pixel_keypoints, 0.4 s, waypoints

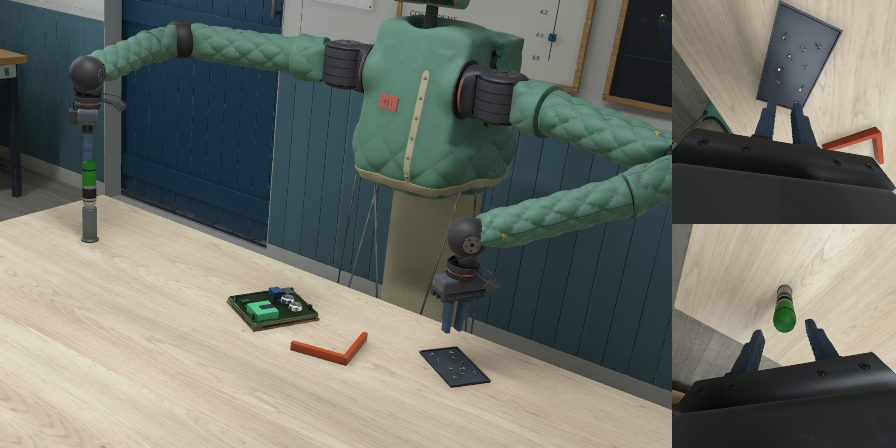R -653 -190 2189, -10 93 35, 26 37 -89, 58. L 253 222 1811, -10 93 35, -88 8 -46, 21. Base. Camera 898, 9 -93 -35

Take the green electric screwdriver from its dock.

R255360509 L630590492614666492621661493 B500500500
